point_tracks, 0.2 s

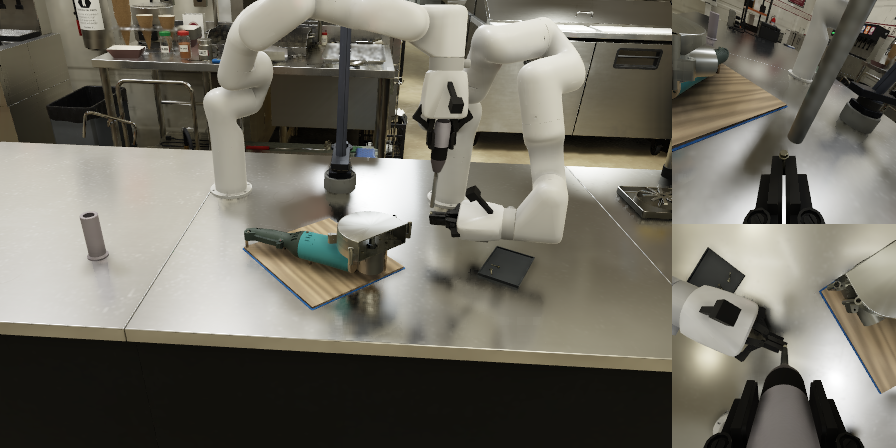R 242 -197 1176, -1 95 31, -100 2 -8, 38. L 259 -14 1274, -93 -9 35, 30 -72 62, 2. Camera 674, 3 -88 -48
0: (444.0, 83.3, 1.139)
1: (452.5, 137.3, 1.178)
2: (427.9, 137.4, 1.174)
10: (488.9, 221.6, 1.232)
11: (439.6, 214.4, 1.281)
12: (438.1, 220.8, 1.267)

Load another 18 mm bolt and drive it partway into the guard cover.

0: (444.1, 82.7, 1.139)
1: (444.6, 136.8, 1.176)
2: (436.1, 136.8, 1.175)
10: (489.3, 219.4, 1.229)
11: (439.9, 212.6, 1.277)
12: (438.4, 218.4, 1.265)
